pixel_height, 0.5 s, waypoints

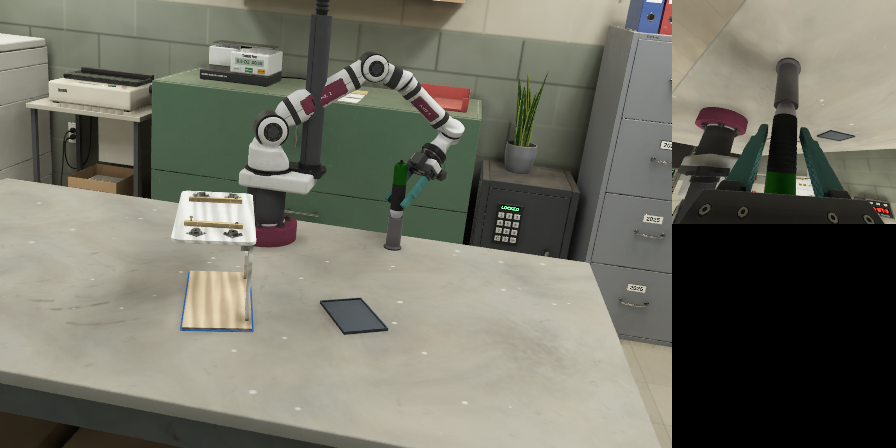R 209 538 1831, -55 70 -45, 63 -1 -77, 46. Camera 669, 3 32 95, 100 -9 0

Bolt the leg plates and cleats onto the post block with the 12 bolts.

R397198134500500500454
